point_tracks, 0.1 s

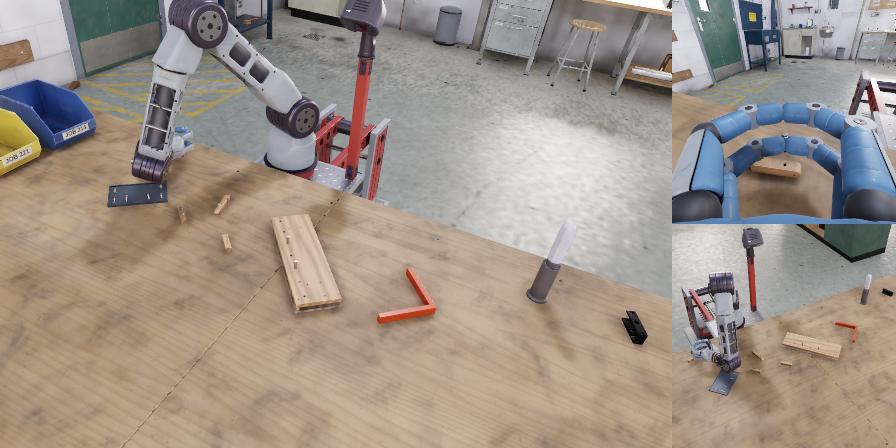R -477 -271 1463, -1 -49 87, 100 7 6, 0, tips 18 -6 130, 18 5 130, -18 7 130, -18 -6 130. Base. Camera 764, 9 -80 -59
0: (165.1, 147.4, 1.359)
1: (173.3, 132.9, 1.462)
2: (180.0, 133.4, 1.464)
3: (0.018, -0.006, 0.130)
4: (0.018, 0.005, 0.130)
5: (-0.018, 0.007, 0.130)
6: (-0.018, -0.006, 0.130)
base: (0.000, 0.000, 0.000)

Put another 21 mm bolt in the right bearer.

0: (165.0, 149.4, 1.361)
1: (173.2, 134.8, 1.465)
2: (180.0, 135.3, 1.466)
3: (0.018, -0.003, 0.128)
4: (0.018, -0.001, 0.126)
5: (-0.018, -0.001, 0.126)
6: (-0.018, 0.002, 0.126)
